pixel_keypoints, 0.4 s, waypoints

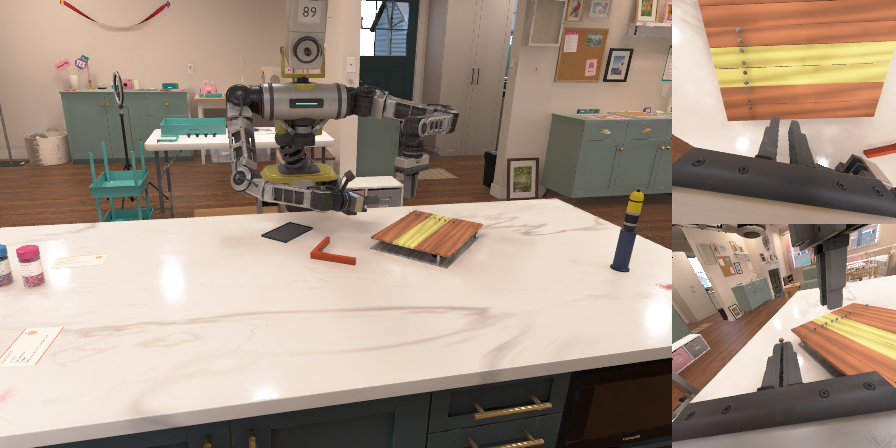R 125 -77 1571, 80 -4 59, 58 29 -76, 2. L 234 -96 1534, -1 94 33, -74 21 -63, 15. Base. Camera 559, 2 -94 -34

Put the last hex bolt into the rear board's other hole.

R508464501536463498539464503 L547389509542445512548444507 B500500500
